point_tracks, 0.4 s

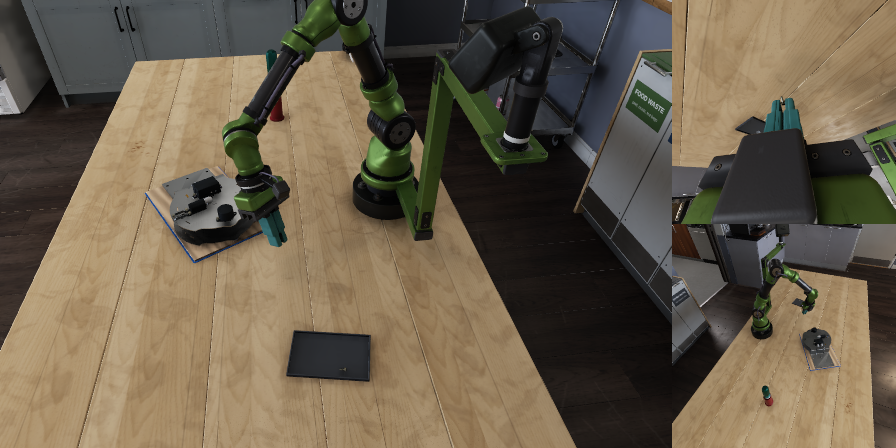R -120 29 983, 25 84 48, 59 -53 61, 6. Camera 765, 0 -76 -65
0: (257.0, 186.0, 0.925)
1: (272.1, 240.7, 0.975)
2: (280.6, 233.8, 0.991)

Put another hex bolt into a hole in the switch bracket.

0: (237.3, 161.5, 0.982)
1: (252.6, 214.0, 1.033)
2: (259.5, 209.4, 1.045)
